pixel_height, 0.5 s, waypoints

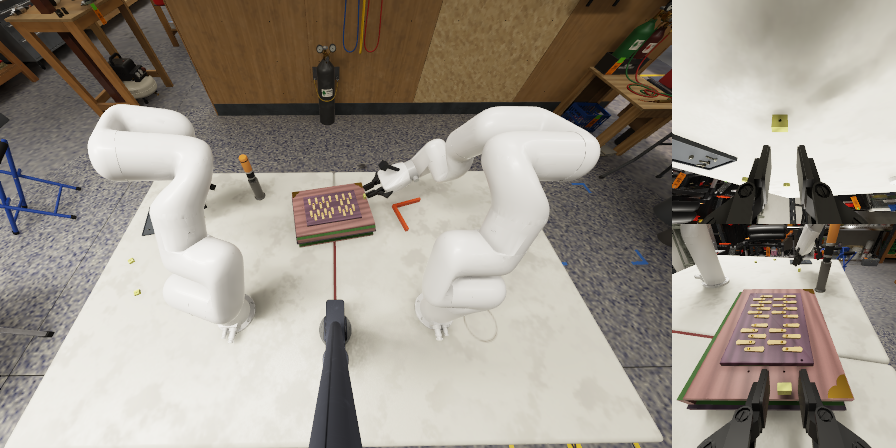R 137 674 582, -87 46 -18, -20 1 98, 30. L -568 738 519, -18 89 -42, 91 0 -40, 27. Camera 794, 0 85 53, 100 0 0

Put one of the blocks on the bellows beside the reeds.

R365188126516499420497 L194211055500501500500
